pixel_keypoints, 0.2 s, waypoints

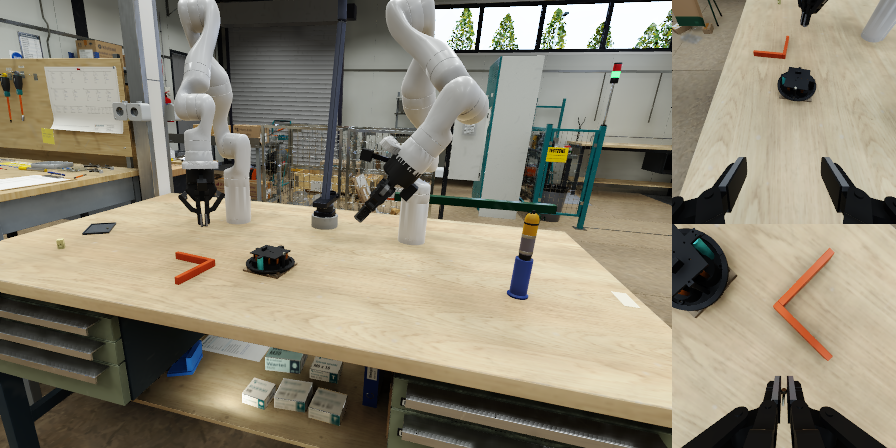R -383 -18 1055, 2 99 15, -93 8 -37, 6. L 67 -31 843, -62 69 38, 26 -27 93, 76. Camera 410, 3 -96 -29

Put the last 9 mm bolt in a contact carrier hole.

R368427497376490492370491493 L563421500
